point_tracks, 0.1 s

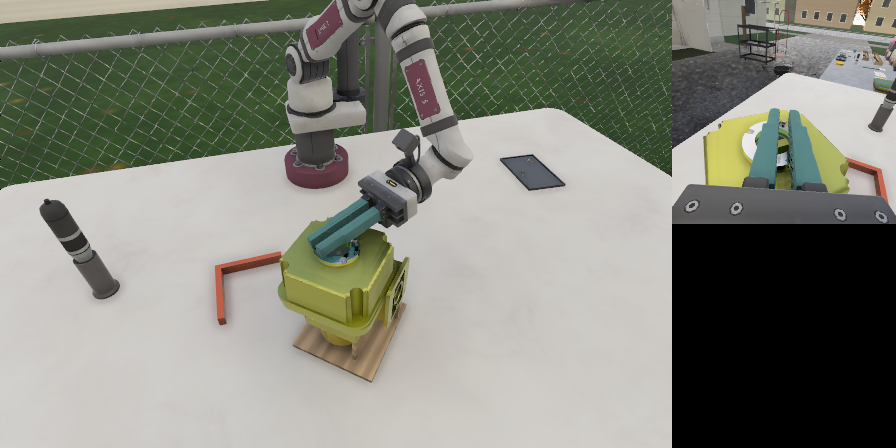R -19 25 499, -79 53 -31, -59 -51 63, 10. Camera 561, -4 -76 -65
0: (387.6, 195.7, 0.537)
1: (326.8, 247.8, 0.490)
2: (314.0, 235.6, 0.509)

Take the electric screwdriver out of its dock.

0: (387.7, 195.0, 0.536)
1: (326.8, 247.3, 0.489)
2: (314.0, 235.1, 0.508)
